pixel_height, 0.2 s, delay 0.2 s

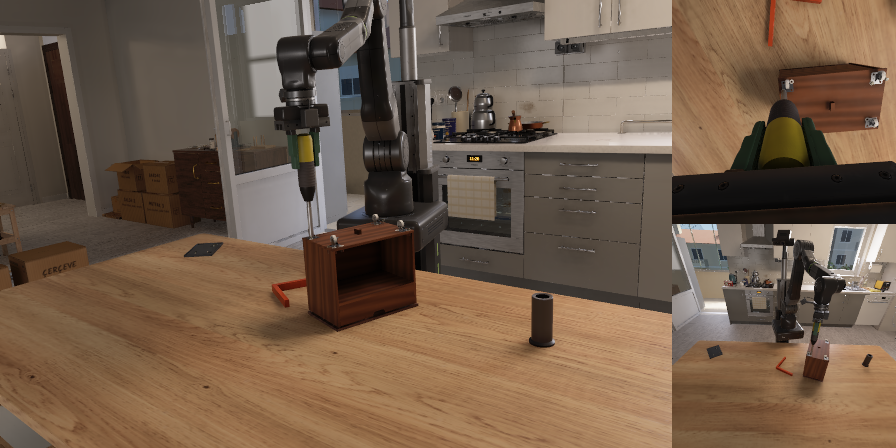R -77 147 1226, -1 100 1, 85 0 52, 38. Base. Camera 503, -2 23 97, 100 7 0

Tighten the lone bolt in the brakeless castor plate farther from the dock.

R304162354500500499490 B500500500
